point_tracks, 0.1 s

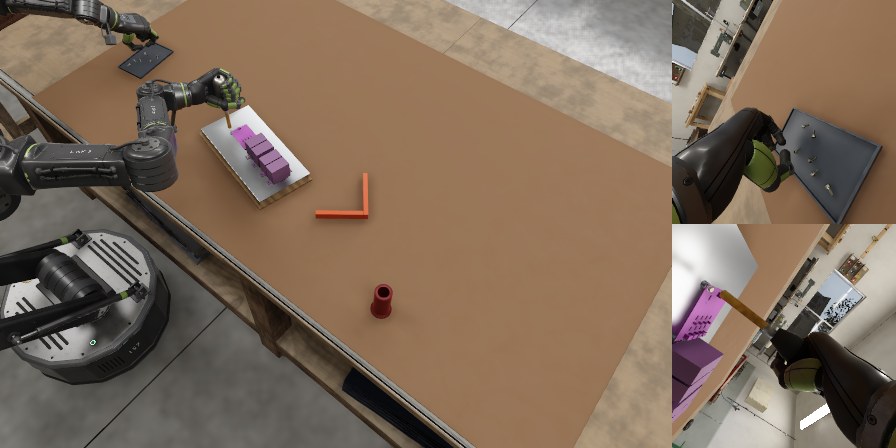R -226 -312 1316, 96 28 -5, 25 -75 61, 0, tips 36 65 101, 20 36 71, 5 35 70, -9 30 66, -22 29 63. L -601 -555 1651, -6 36 93, -87 44 -23, 1, tips 18 -35 106, 18 -58 108, 6 -44 74, -10 -40 66, -21 -39 59. Base. Camera 1863, 0 -54 -84
0: (199.7, 85.8, 1.322)
1: (243.5, 101.0, 1.310)
2: (246.4, 96.1, 1.322)
3: (0.036, 0.065, 0.101)
4: (0.020, 0.036, 0.071)
5: (0.005, 0.035, 0.070)
6: (-0.009, 0.030, 0.066)
7: (-0.022, 0.029, 0.063)
10: (132.6, 19.1, 1.540)
11: (140.8, 47.9, 1.649)
12: (147.1, 45.5, 1.654)
13: (0.018, -0.035, 0.106)
14: (0.018, -0.058, 0.108)
15: (0.006, -0.044, 0.074)
16: (-0.010, -0.040, 0.066)
17: (-0.021, -0.039, 0.059)
base: (0.000, 0.000, 0.000)

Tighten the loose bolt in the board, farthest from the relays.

0: (200.3, 87.1, 1.323)
1: (244.1, 102.5, 1.312)
2: (246.9, 97.6, 1.324)
3: (0.034, 0.068, 0.100)
4: (0.021, 0.043, 0.055)
5: (0.005, 0.043, 0.058)
6: (-0.010, 0.041, 0.052)
7: (-0.021, 0.040, 0.050)
10: (132.5, 19.1, 1.540)
11: (140.8, 47.8, 1.649)
12: (146.9, 45.5, 1.654)
13: (0.018, -0.035, 0.107)
15: (0.006, -0.044, 0.075)
base: (0.000, 0.000, 0.001)
